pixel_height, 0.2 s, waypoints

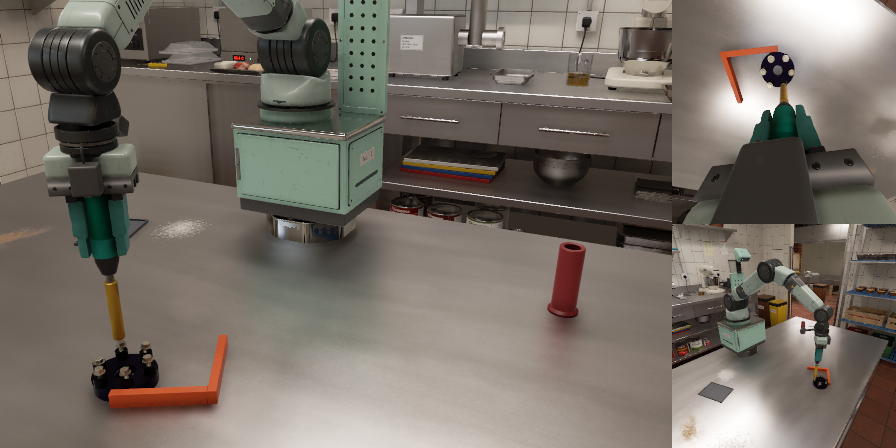R -290 293 684, 0 100 1, -99 0 -15, 33. Camera 480, 0 36 93, 100 0 0

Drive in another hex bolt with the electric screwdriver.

R104242187500500500467
